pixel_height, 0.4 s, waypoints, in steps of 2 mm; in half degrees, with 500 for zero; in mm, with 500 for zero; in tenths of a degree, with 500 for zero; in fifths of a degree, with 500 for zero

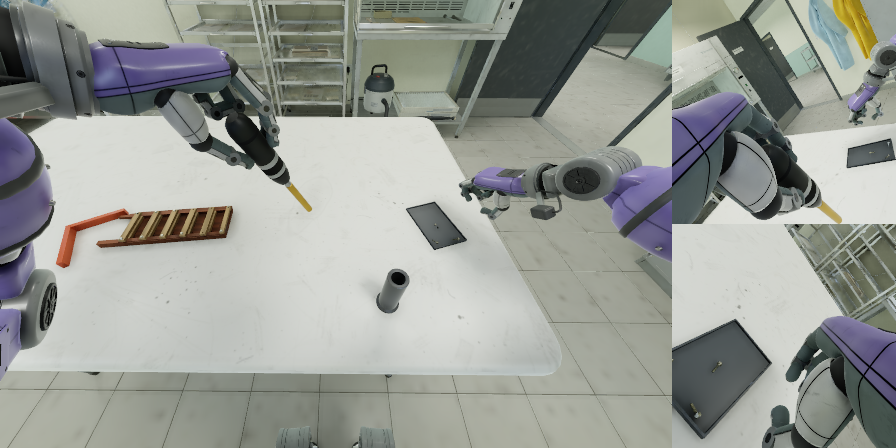R 341 395 387, 9 98 16, -54 -9 84, 17, tips 17 25 107, 17 69 108, 6 44 74, -10 40 66. L -95 145 246, 36 90 26, -65 44 -62, 22, tips 15 -25 125, 24 -62 125, 6 -61 126, -10 -43 56. Base. Head 0 50. Camera 1235, 0 77 64, 100 0 0

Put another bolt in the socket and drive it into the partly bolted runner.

R467209419493449496501t500500500i500500500m500500499r500501499 L256143545500500500485t502477494i498509497m500512494r500500500 B500500500
